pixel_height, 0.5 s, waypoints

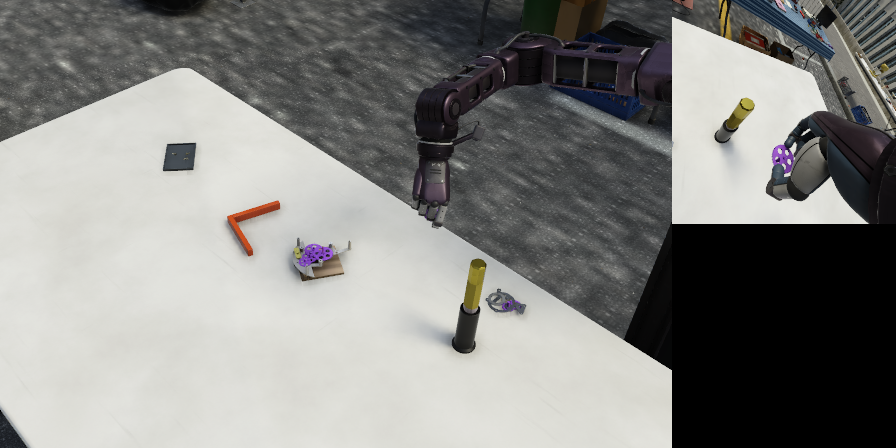R 183 883 1015, -3 99 14, -5 14 -99, 15, tips 14 20 91, 14 58 91, 5 37 56, -8 35 50, -18 34 46. Base. Camera 1164, 0 66 75, 100 -1 0

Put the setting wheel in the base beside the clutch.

R433216281500500500497t500502499i500498499m500500500r500500500l499500499 B484379501
